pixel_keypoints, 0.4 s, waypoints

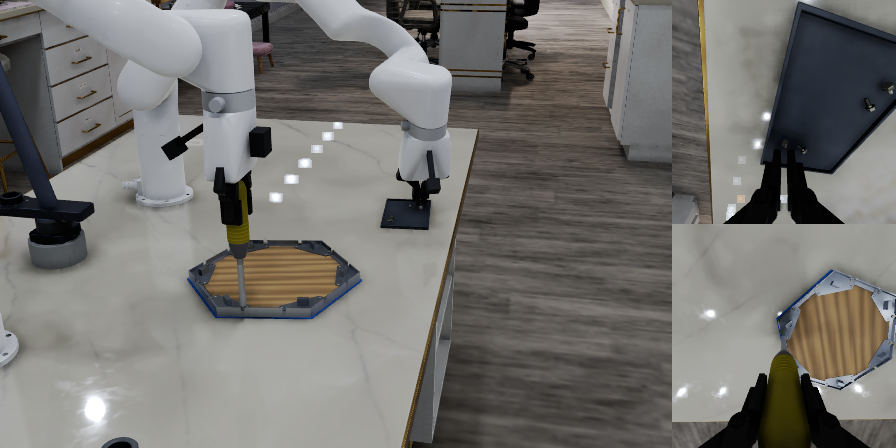R -150 -30 1165, 2 92 40, 24 -39 89, 34. L 179 -68 1631, -1 78 63, -99 5 -9, 6. Camera 620, -2 -92 -39

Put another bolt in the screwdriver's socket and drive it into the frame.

R395354500398473513402465488 L587384502575456501590455502
